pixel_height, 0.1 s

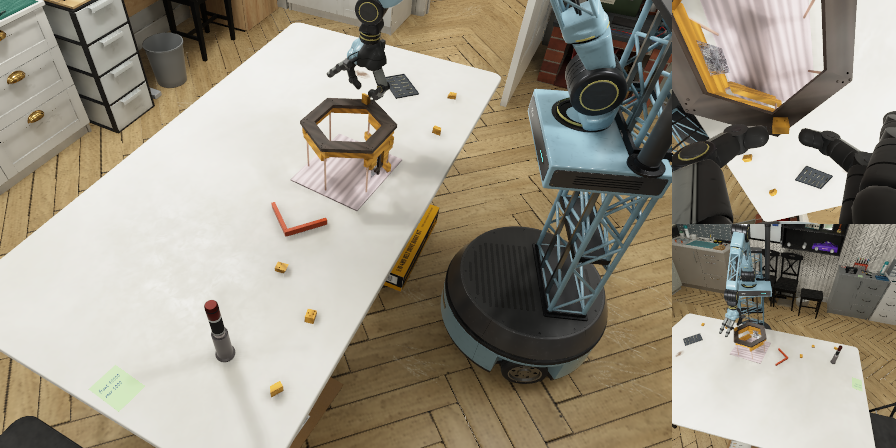R 91 920 1415, -4 100 4, -69 -5 72, 36, tips 0 -31 157, 30 124 157, 0 28 160, -30 124 157. Base. Camera 1154, 0 73 68, 100 0 0

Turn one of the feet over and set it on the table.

R364091230500500500501t500500500i500500499m500499500r500500500 B500500500
